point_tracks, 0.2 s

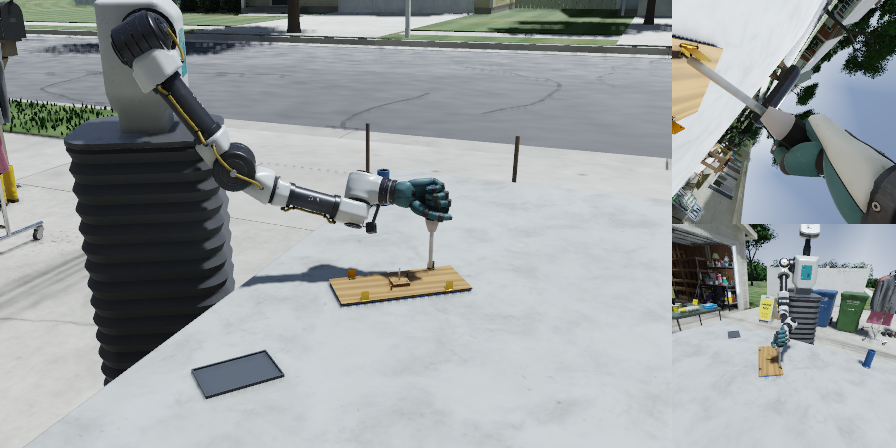R 258 -26 1515, 58 34 -74, 82 -18 55, 0, tips 35 64 102, 20 38 67, 5 36 68, -9 33 62, -23 34 56. Base. Camera 692, -1 -94 -35
0: (413.2, 195.1, 1.604)
1: (445.0, 212.3, 1.510)
2: (451.3, 210.8, 1.521)
3: (0.035, 0.064, 0.102)
4: (0.020, 0.038, 0.067)
5: (0.005, 0.036, 0.068)
6: (-0.009, 0.033, 0.062)
7: (-0.023, 0.034, 0.056)
base: (0.000, 0.000, 0.000)

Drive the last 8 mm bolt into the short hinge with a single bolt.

0: (412.9, 195.3, 1.607)
1: (444.6, 212.5, 1.512)
2: (451.0, 211.0, 1.523)
3: (0.035, 0.065, 0.102)
4: (0.021, 0.047, 0.059)
5: (0.005, 0.045, 0.061)
6: (-0.010, 0.042, 0.049)
7: (-0.022, 0.043, 0.052)
